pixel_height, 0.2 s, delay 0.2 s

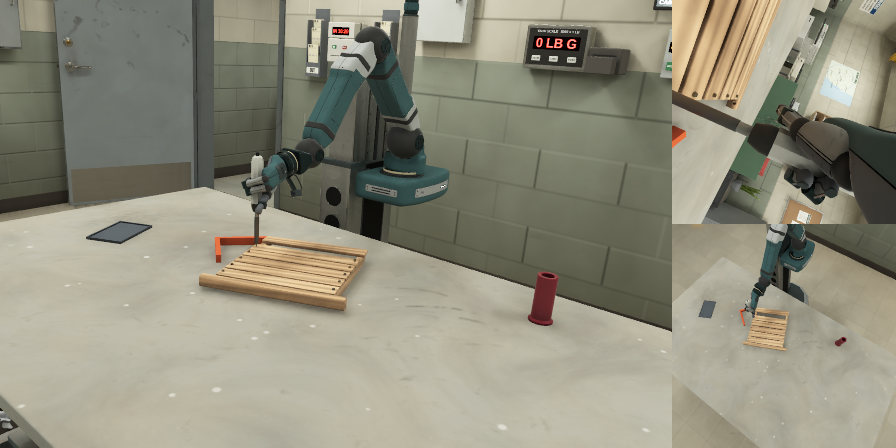R -215 340 1317, -92 33 -21, 19 -10 -98, 0, tips 65 96 79, 21 32 68, 4 34 58. Base. Camera 501, 2 29 96, 100 -6 0

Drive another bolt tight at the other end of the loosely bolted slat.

R233191160500500500500t499500501i501502495m501505496
